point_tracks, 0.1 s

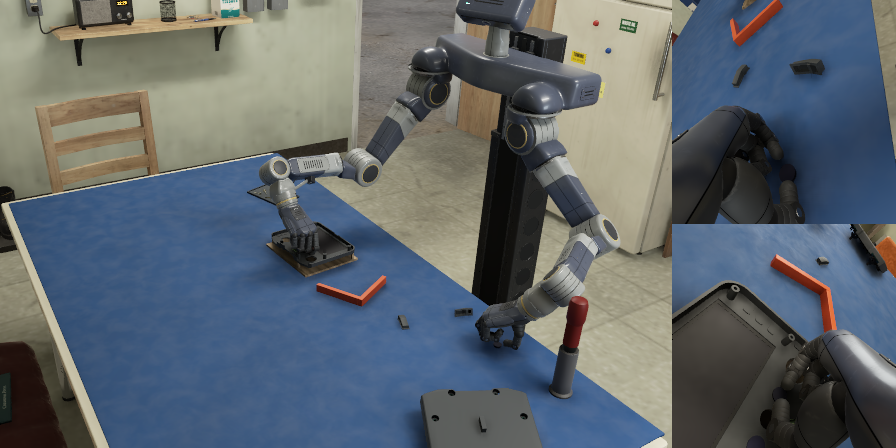R -86 80 1918, -3 89 45, 65 36 -67, 3, tips 18 33 107, 19 58 108, 7 44 67, -10 41 60, -22 41 54. L 366 274 1601, -4 88 47, 87 26 -42, 13, tips 17 -27 107, 17 -67 108, 6 -43 75, -10 -40 66, -21 -39 59. Base. Camera 1728, 2 -89 -45
0: (303.8, 212.7, 1.864)
1: (300.9, 250.6, 1.926)
2: (306.2, 253.9, 1.910)
3: (0.018, 0.033, 0.107)
4: (0.019, 0.058, 0.108)
5: (0.007, 0.044, 0.067)
6: (-0.010, 0.041, 0.060)
7: (-0.022, 0.041, 0.054)
10: (503.8, 299.7, 1.545)
11: (503.0, 346.1, 1.594)
12: (489.1, 341.3, 1.608)
13: (0.017, -0.027, 0.107)
14: (0.017, -0.067, 0.108)
15: (0.006, -0.043, 0.075)
16: (-0.010, -0.040, 0.066)
17: (-0.021, -0.039, 0.059)
base: (0.000, 0.000, 0.000)

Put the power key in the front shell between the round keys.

0: (303.9, 212.7, 1.864)
1: (301.3, 250.8, 1.925)
2: (306.0, 253.8, 1.911)
3: (0.018, 0.034, 0.105)
4: (0.019, 0.055, 0.107)
6: (-0.010, 0.042, 0.060)
7: (-0.021, 0.040, 0.055)
10: (503.7, 299.9, 1.546)
11: (503.0, 346.5, 1.594)
12: (489.0, 341.7, 1.609)
16: (-0.010, -0.040, 0.067)
17: (-0.021, -0.039, 0.060)
